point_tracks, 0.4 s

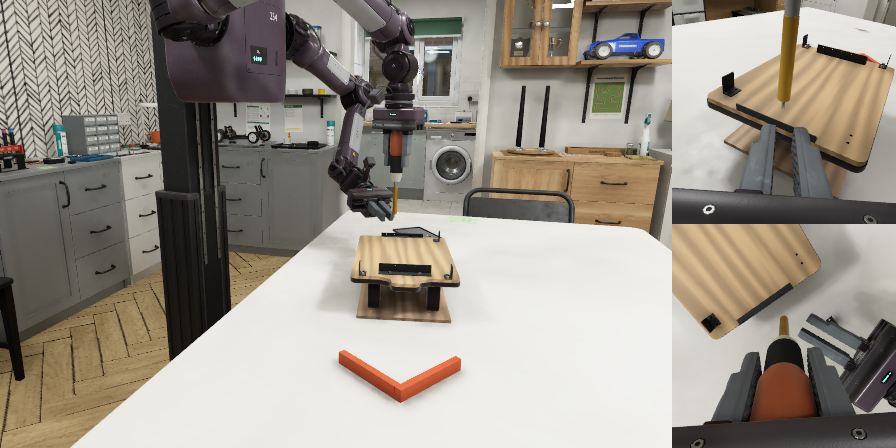R 140 -145 1121, -1 97 24, -81 -15 57, 34. L 123 -21 1191, 35 46 -82, -93 8 -35, 12. Base. Camera 395, 1 -97 -25
0: (397.7, 107.2, 1.093)
1: (405.9, 161.2, 1.106)
2: (385.3, 159.4, 1.137)
10: (365.2, 194.7, 1.289)
11: (378.9, 215.1, 1.186)
12: (390.5, 214.1, 1.197)
base: (0.000, 0.000, 0.000)

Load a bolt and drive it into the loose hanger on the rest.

0: (411.0, 99.8, 1.073)
1: (413.1, 154.3, 1.098)
2: (404.4, 153.8, 1.106)
10: (364.5, 186.5, 1.325)
11: (375.9, 209.4, 1.226)
12: (389.8, 209.2, 1.241)
